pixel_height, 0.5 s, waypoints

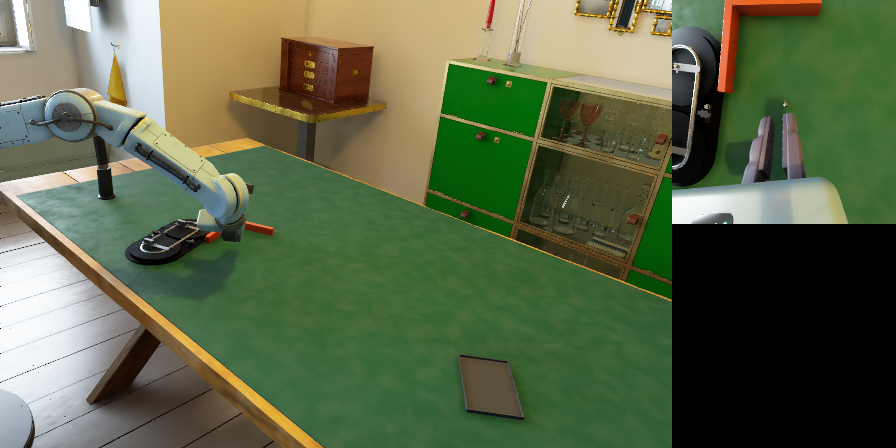R -195 581 1150, 2 79 61, 100 1 -5, 11. Base. Camera 640, 3 42 91, 100 -8 0

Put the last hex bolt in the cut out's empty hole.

R236248028542498497500
